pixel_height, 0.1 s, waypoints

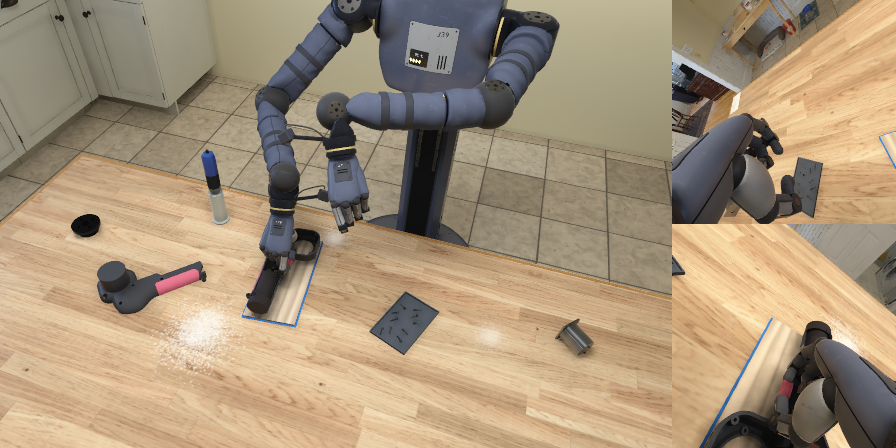R -110 977 845, 10 99 0, -26 3 -97, 8, tips 18 30 107, 18 62 108, 6 45 63, -10 43 56, -22 42 51. L 20 742 759, 14 99 0, -7 1 100, 16, tips 17 -25 106, 17 -69 107, 6 -44 74, -10 -40 66, -22 -39 60. Base. Camera 1016, 0 70 71, 100 0 0

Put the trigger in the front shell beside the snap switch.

R289265037501500500492t499503498i501494497m500500501r500500500l500500500 L343221274500499500501t499500500i500500500m500500500r500500500l500500500 B500500500
